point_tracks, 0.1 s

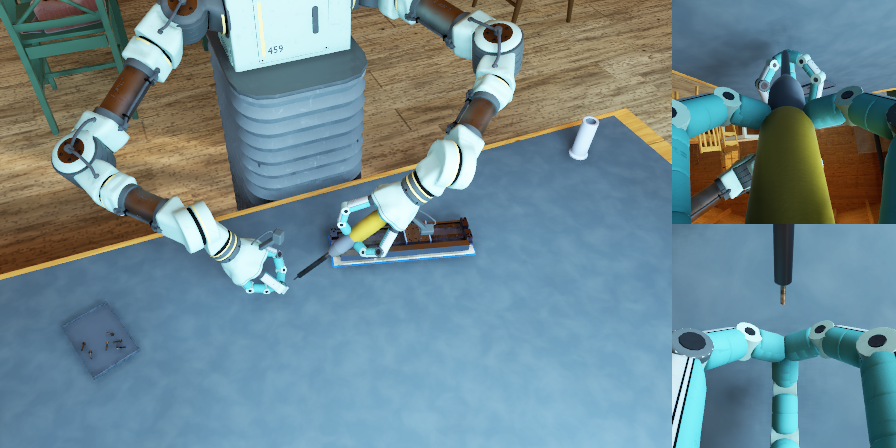R -111 124 1176, 58 51 64, -29 86 -42, 0, tips 0 -6 132, 6 3 132, -5 4 133. L 27 25 1100, -72 54 44, 37 83 -41, 24, tips 0 23 132, 17 -8 132, -16 -9 132. Base. Camera 986, 0 -68 -73
0: (239.8, 256.4, 1.100)
1: (282.0, 279.7, 1.180)
2: (278.8, 288.6, 1.172)
3: (0.000, -0.006, 0.132)
4: (0.006, 0.003, 0.132)
5: (-0.005, 0.004, 0.133)
10: (397.7, 201.1, 1.047)
11: (353.9, 246.0, 1.091)
12: (345.1, 226.6, 1.109)
13: (0.000, 0.023, 0.132)
14: (0.017, -0.008, 0.132)
15: (-0.016, -0.009, 0.132)
base: (0.000, 0.000, 0.000)

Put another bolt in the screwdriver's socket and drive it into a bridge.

0: (224.9, 254.7, 1.082)
1: (267.9, 279.2, 1.163)
2: (263.7, 288.1, 1.156)
3: (0.000, -0.003, 0.129)
4: (0.000, 0.000, 0.128)
5: (0.000, 0.000, 0.128)
10: (402.2, 190.8, 1.040)
11: (358.1, 234.6, 1.088)
12: (352.7, 222.3, 1.102)
13: (0.001, 0.008, 0.121)
14: (-0.003, 0.005, 0.114)
15: (0.000, 0.001, 0.120)
